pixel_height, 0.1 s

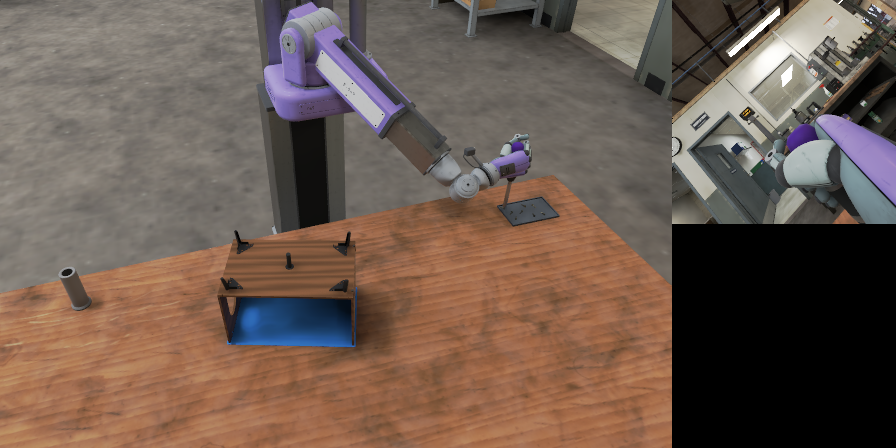R 494 827 1337, 42 -11 90, 86 -26 -43, 0, tips 37 65 102, 19 31 74, 5 29 74, -8 26 69, -20 27 70. Base. Camera 1031, -2 64 77, 100 3 0

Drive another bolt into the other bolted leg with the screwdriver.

R524137213503499504500t497505497i501499488m500500499r500503484l503500483
